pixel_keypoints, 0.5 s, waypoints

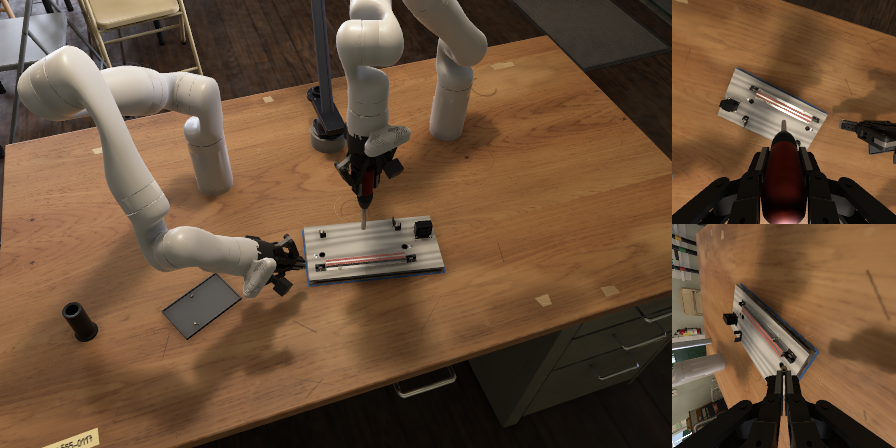R -87 83 1240, 61 13 78, -56 77 31, 2. L 59 -85 1153, 2 65 76, -83 43 -35, 32. Camera 1109, 0 -63 -77

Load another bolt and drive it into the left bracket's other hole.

R437549519480540512480550508 L530365499525437504533431495
